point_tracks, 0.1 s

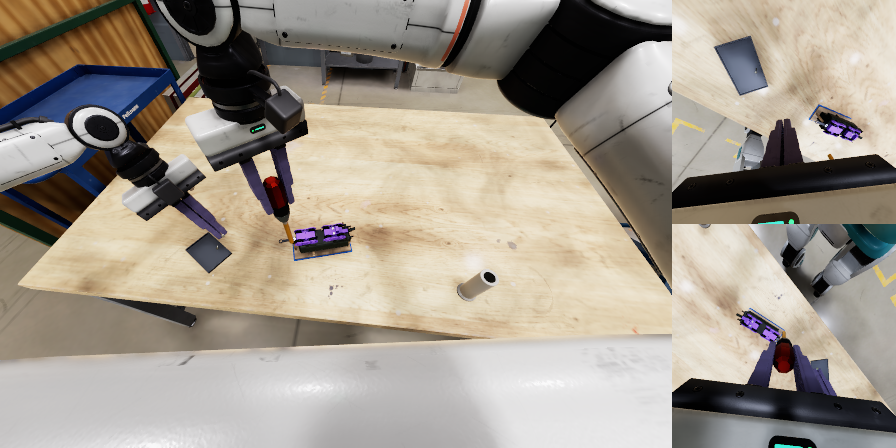R -103 -41 394, 1 56 83, -82 48 -32, 30. L -273 17 522, 34 62 71, 69 -67 26, 2. Base. Head -2 56. Camera 585, 0 -56 -83
0: (256.4, 140.6, 0.294)
1: (289.3, 193.2, 0.402)
2: (263.5, 206.0, 0.386)
10: (174.1, 193.2, 0.437)
11: (221.6, 226.9, 0.525)
12: (213.8, 233.3, 0.519)
base: (0.000, 0.000, 0.000)
head: (-0.036, 0.978)

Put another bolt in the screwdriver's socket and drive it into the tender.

0: (256.7, 140.4, 0.294)
1: (286.9, 194.4, 0.400)
2: (266.2, 204.6, 0.387)
10: (174.4, 186.8, 0.424)
11: (226.7, 222.6, 0.503)
12: (219.9, 229.2, 0.497)
